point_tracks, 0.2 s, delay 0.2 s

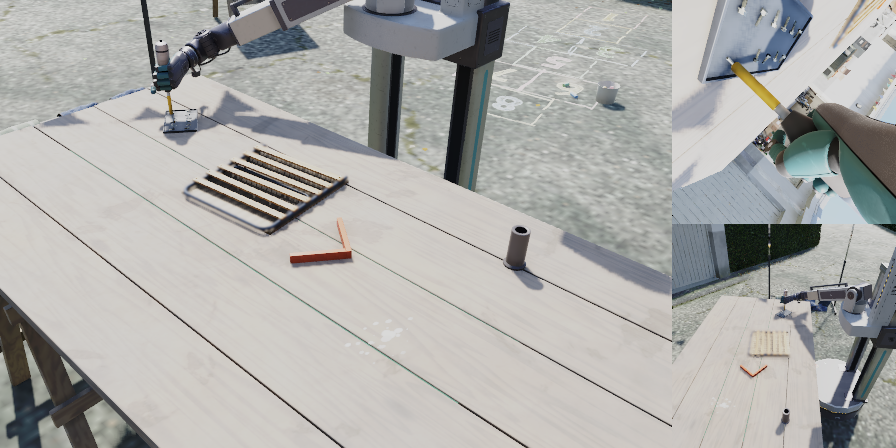R -552 -409 1914, -96 24 -16, 29 73 -62, 0, tips 36 65 101, 19 31 74, 6 29 74, -8 25 71, -21 27 72. Base. Camera 853, 1 -83 -56
0: (186.0, 73.9, 1.933)
1: (144.6, 80.1, 1.920)
2: (145.3, 84.2, 1.907)
3: (0.036, 0.065, 0.101)
4: (0.019, 0.031, 0.074)
5: (0.006, 0.029, 0.074)
6: (-0.008, 0.025, 0.071)
7: (-0.021, 0.027, 0.072)
base: (0.000, 0.000, 0.000)

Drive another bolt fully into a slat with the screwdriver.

0: (183.9, 71.0, 1.950)
1: (144.3, 82.0, 1.908)
2: (147.1, 85.8, 1.898)
3: (0.034, 0.069, 0.100)
4: (0.020, 0.032, 0.059)
5: (0.006, 0.029, 0.068)
6: (-0.007, 0.027, 0.052)
7: (-0.018, 0.027, 0.047)
